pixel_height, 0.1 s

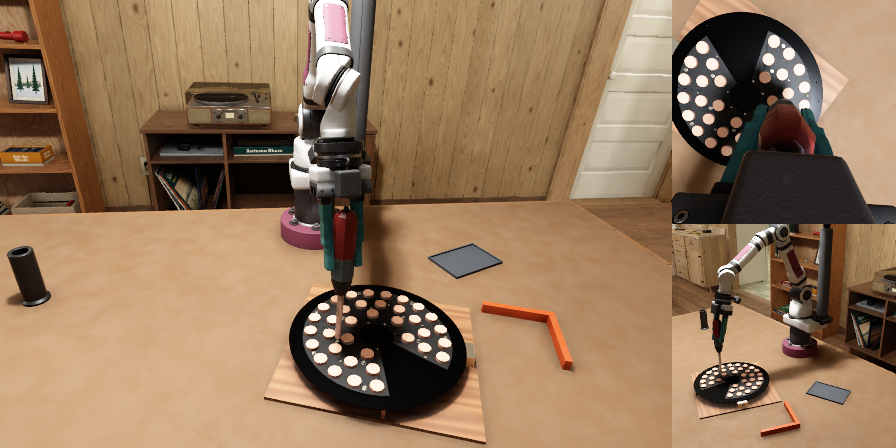R 25 331 532, 8 96 -25, -94 -1 -33, 32. Camera 520, 2 46 89, 100 -4 0

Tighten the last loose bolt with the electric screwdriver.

R336258196500501500488
